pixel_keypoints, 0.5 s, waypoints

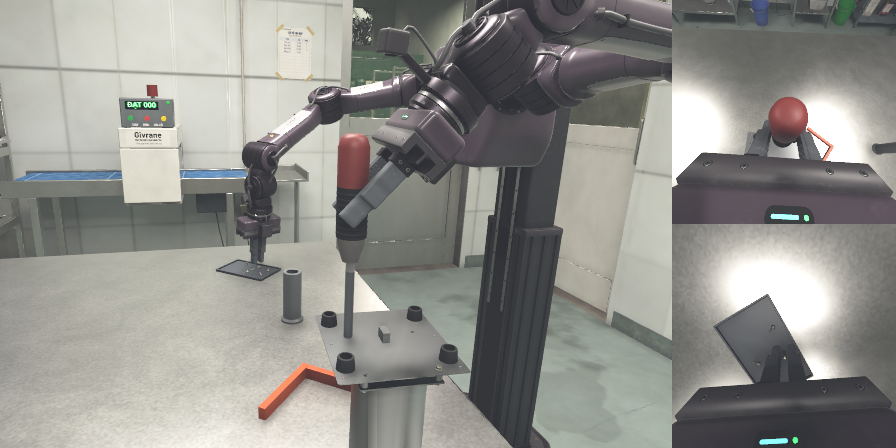R -217 94 1259, -10 94 34, 77 -14 63, 9. L 15 -16 478, -69 72 8, -16 -26 95, 33. Base. Camera 447, 3 -97 -25

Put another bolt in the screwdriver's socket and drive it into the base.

R423494503414558500427554505 L592344497510467465514474530 B500500500
